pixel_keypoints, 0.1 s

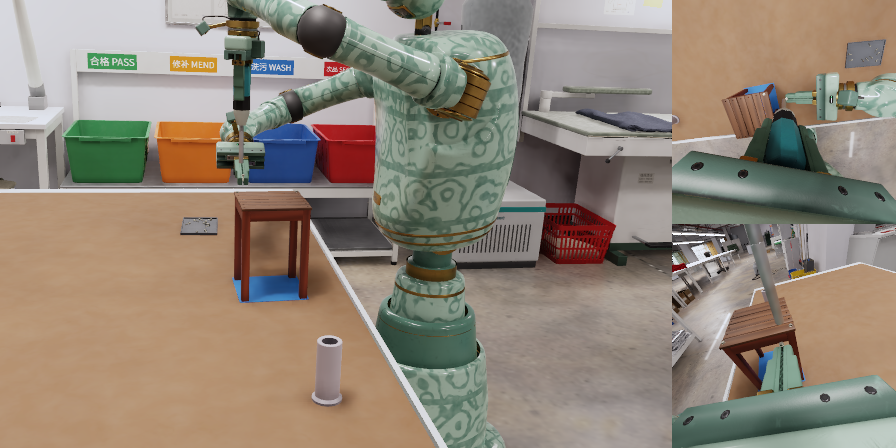R -209 -102 1634, 16 62 -77, -98 0 -19, 2. L -201 -279 1563, -4 96 28, 16 -27 95, 34. Base. Camera 588, 5 -96 -28

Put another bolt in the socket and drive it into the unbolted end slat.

R401391504408432503402432504 L407217504409302494405304515 B500500500
